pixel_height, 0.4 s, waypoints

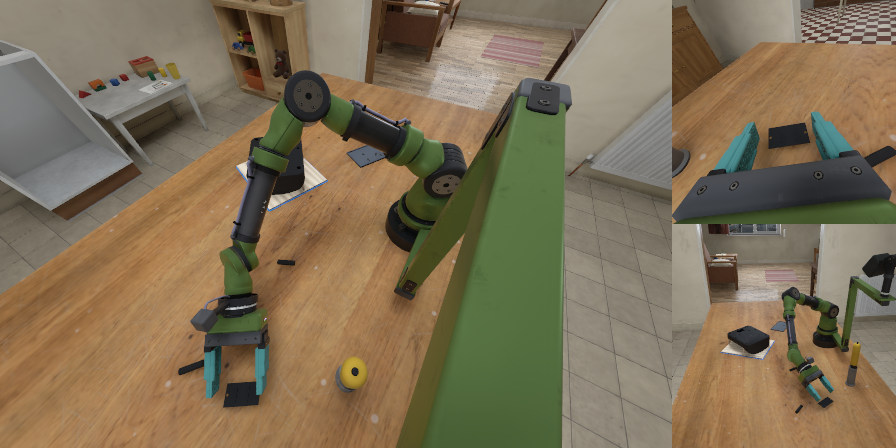R -174 487 2, 5 46 -89, -100 0 -6, 74. Camera 537, 0 81 59, 100 0 0

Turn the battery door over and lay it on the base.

R241384021500500500500
